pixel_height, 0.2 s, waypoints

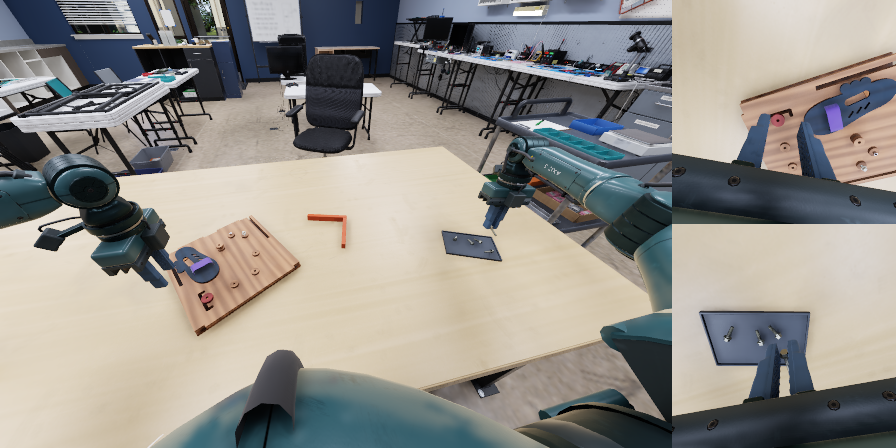R 445 429 480, -2 99 -14, 100 3 4, 11. L -341 367 265, 0 100 0, -20 0 98, 32. Base. Head -12 42. Camera 499, 0 67 75, 100 0 0

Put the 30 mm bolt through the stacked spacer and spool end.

R447218098506479525489 L162272132500501500500 B500500500
